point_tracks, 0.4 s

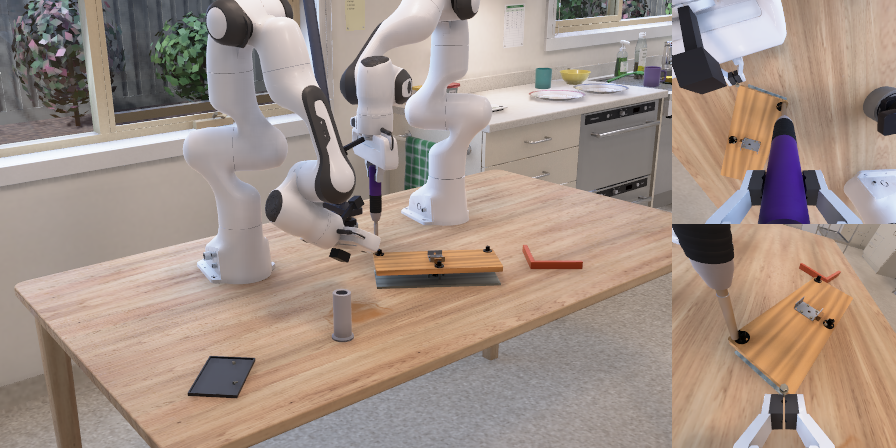R 68 58 1914, 74 36 57, 60 4 -80, 2. L 97 -122 1967, 2 95 31, -36 -29 89, 30. Camera 768, -2 -95 -31
0: (326.4, 229.6, 1.845)
1: (360.5, 246.8, 1.923)
2: (366.1, 247.4, 1.905)
10: (374.0, 126.1, 1.930)
11: (370.1, 171.5, 1.990)
12: (378.2, 176.2, 1.945)

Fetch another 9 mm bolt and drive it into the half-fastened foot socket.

0: (339.5, 240.6, 1.886)
1: (374.4, 252.6, 1.963)
2: (379.0, 254.9, 1.947)
10: (373.9, 125.1, 1.929)
11: (372.5, 172.0, 1.976)
12: (375.7, 173.8, 1.958)
